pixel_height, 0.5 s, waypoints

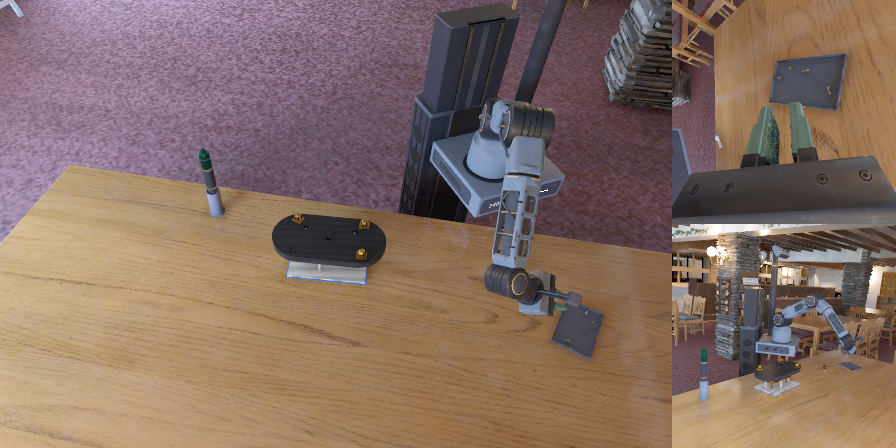R 532 960 648, 81 57 10, -19 43 -88, 15. Base. Camera 1088, 1 73 68, 100 -1 0

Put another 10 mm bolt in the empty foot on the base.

R582298098466431509497 B500500500
